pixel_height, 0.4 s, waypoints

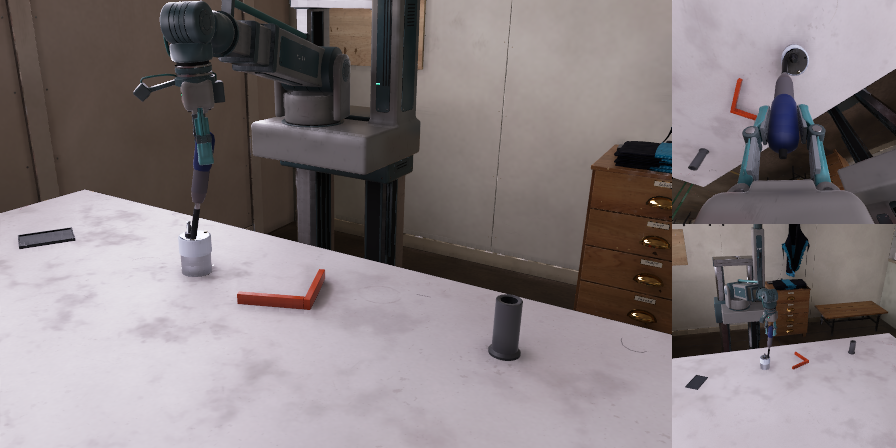R -241 273 1146, 5 100 2, -29 0 96, 34. Base. Camera 515, 0 34 94, 100 0 0

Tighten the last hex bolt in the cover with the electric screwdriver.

R196152243504501492466
